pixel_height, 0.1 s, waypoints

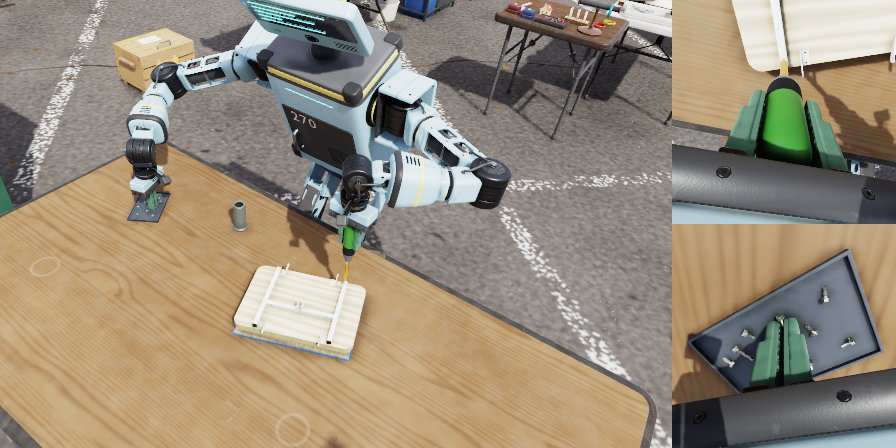R -513 1079 1299, 0 100 1, -30 1 -95, 3. L 98 885 962, 1 100 0, -82 0 57, 33. Base. Camera 1094, 5 65 76, 100 -7 0

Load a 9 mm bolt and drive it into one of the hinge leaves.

R152204015500501500503 L348242205500500500490 B500500500
